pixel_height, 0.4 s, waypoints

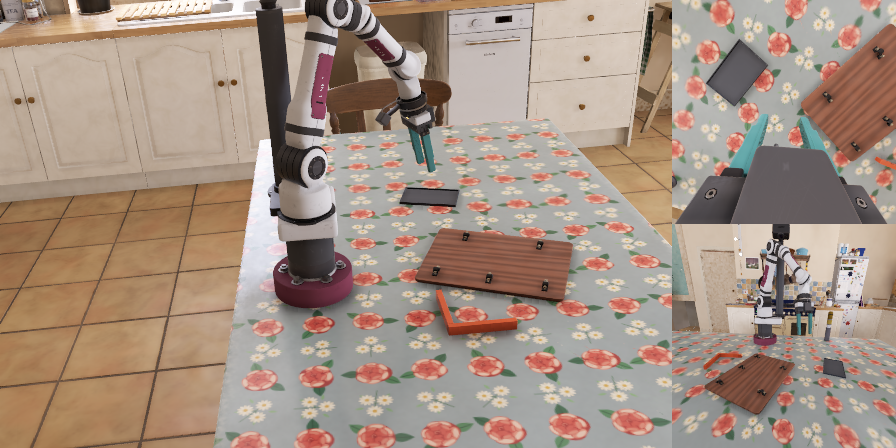R 171 652 1560, 19 98 8, 37 1 -93, 46. Camera 819, -3 46 89, 100 7 0

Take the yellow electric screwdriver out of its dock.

R393144193511430488506
